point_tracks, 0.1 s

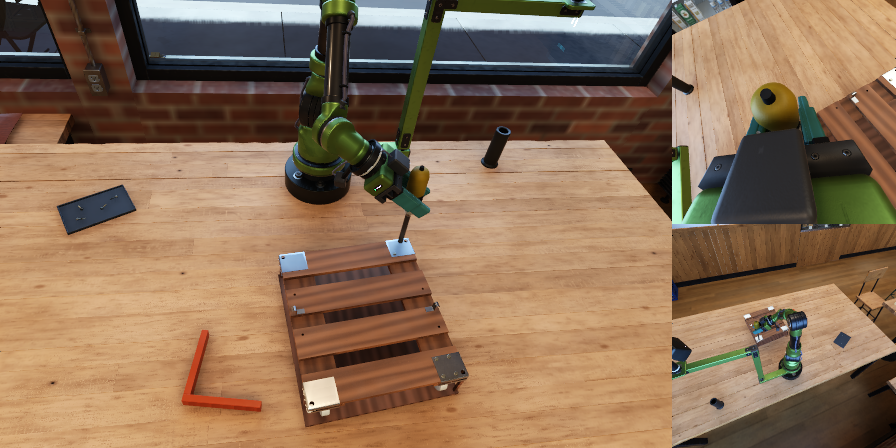R 161 -44 834, 76 50 41, -14 75 -65, 40. Camera 778, 8 -67 -74
0: (374.1, 164.3, 0.784)
1: (419.8, 188.6, 0.853)
2: (419.3, 211.2, 0.814)

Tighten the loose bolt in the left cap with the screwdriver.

0: (374.1, 164.2, 0.781)
1: (419.4, 190.8, 0.847)
2: (419.7, 207.2, 0.819)
